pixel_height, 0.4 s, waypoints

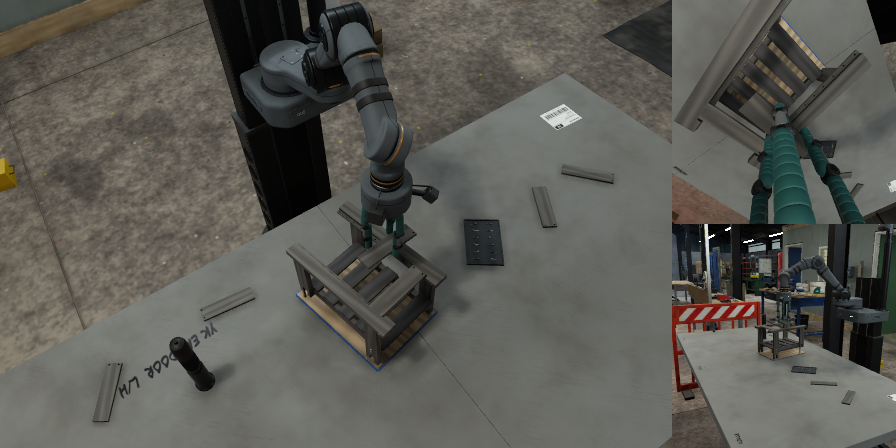R 24 988 688, -3 100 -2, -62 -1 78, 54. Base. Camera 1242, -7 80 60, 100 8 0

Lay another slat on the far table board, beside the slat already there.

R373262240498490500492 B500500500
